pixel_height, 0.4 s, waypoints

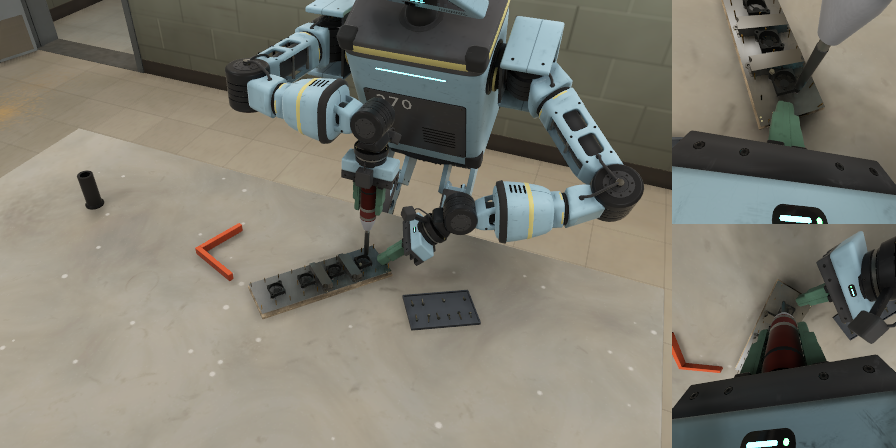R 67 753 969, -1 100 -1, 92 0 -40, 37. L 106 892 951, -74 67 5, 7 1 100, 0. Base. Camera 921, 0 64 77, 100 0 0

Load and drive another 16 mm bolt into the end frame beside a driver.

R367207163500500500490 L383259025500500499500 B500500500
